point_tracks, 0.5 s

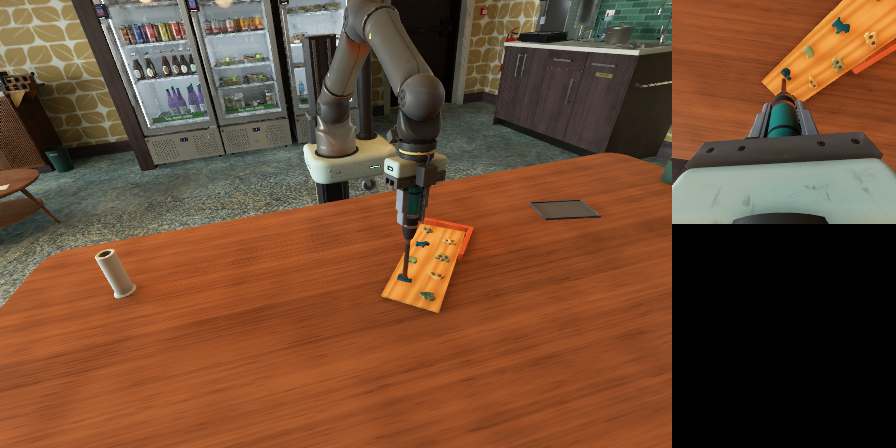R 151 -16 667, 2 90 43, 91 -20 37, 33. Base. Camera 522, -8 -85 -53
0: (415.1, 156.2, 0.615)
1: (399.1, 217.8, 0.657)
2: (420.7, 212.8, 0.677)
base: (0.000, 0.000, 0.000)

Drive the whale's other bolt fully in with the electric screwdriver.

0: (408.1, 160.7, 0.587)
1: (395.0, 219.8, 0.650)
2: (417.2, 218.7, 0.646)
